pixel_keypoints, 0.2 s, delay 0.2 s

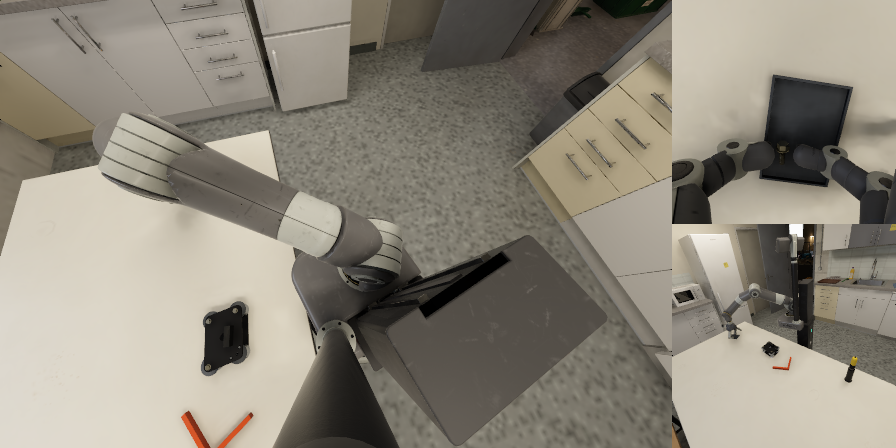R -534 -119 847, -6 32 95, 67 -69 27, 17, tips 0 -21 158, 30 123 159, 0 19 160, -30 125 157. Base. Head -30 68. Camera 757, 0 -37 -93

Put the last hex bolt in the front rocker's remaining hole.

R341428507357456508363450504t500502500i500503498m500498500r500499501 B500500500
